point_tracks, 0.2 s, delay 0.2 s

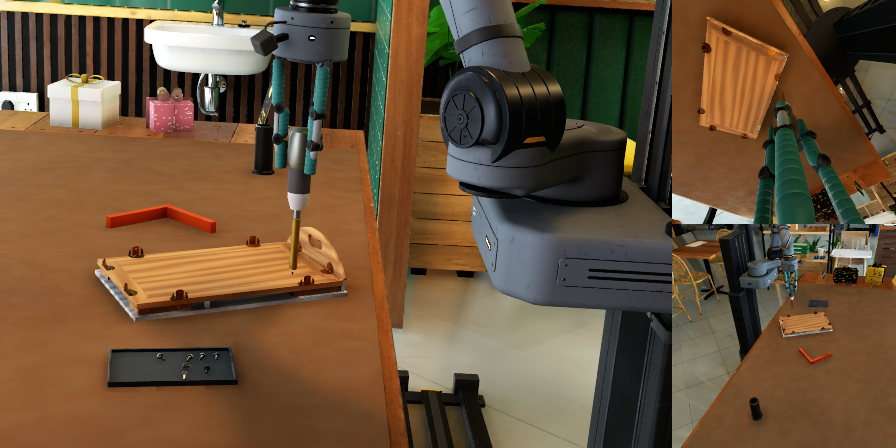R -48 -87 1429, -9 96 27, 100 8 5, 37. Base. Camera 528, 6 -96 -28
0: (307.3, 69.7, 1.396)
1: (278.9, 156.6, 1.427)
2: (320.7, 160.1, 1.430)
base: (0.000, 0.000, 0.000)

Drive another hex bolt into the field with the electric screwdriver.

0: (322.7, 69.2, 1.428)
1: (302.3, 154.5, 1.463)
2: (330.9, 156.3, 1.465)
